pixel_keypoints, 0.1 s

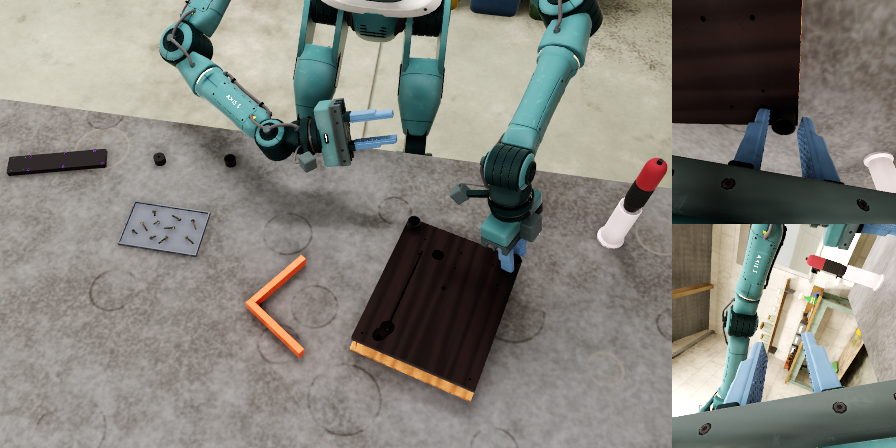R 91 -168 1185, 97 -8 -24, 18 89 43, 35. L 301 55 1155, 22 67 71, 63 -65 41, 29. Base. Camera 1830, 0 -54 -84

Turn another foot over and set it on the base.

R468366494532333508536378505 L676463483
